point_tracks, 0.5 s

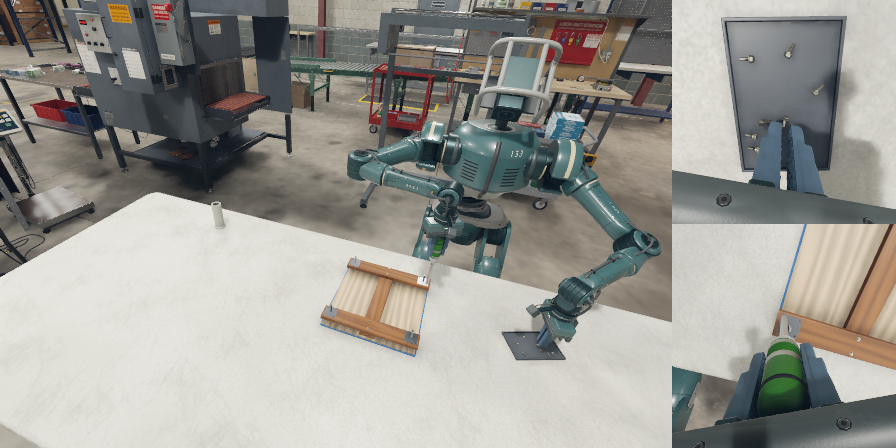R 320 88 1046, -4 83 56, -99 6 -16, 31. L 614 346 968, -4 82 58, 20 -56 80, 7. Base. Camera 1595, 4 -82 -56
0: (443.2, 219.1, 0.979)
1: (442.2, 249.8, 1.051)
2: (427.3, 250.9, 1.042)
10: (559.7, 313.0, 0.899)
11: (540.5, 335.7, 0.979)
12: (543.3, 343.5, 0.957)
base: (0.000, 0.000, 0.000)

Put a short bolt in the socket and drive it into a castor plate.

0: (443.3, 219.4, 0.980)
1: (437.7, 250.3, 1.048)
2: (431.9, 250.8, 1.045)
10: (558.0, 316.3, 0.907)
11: (539.2, 338.4, 0.987)
12: (542.0, 346.5, 0.964)
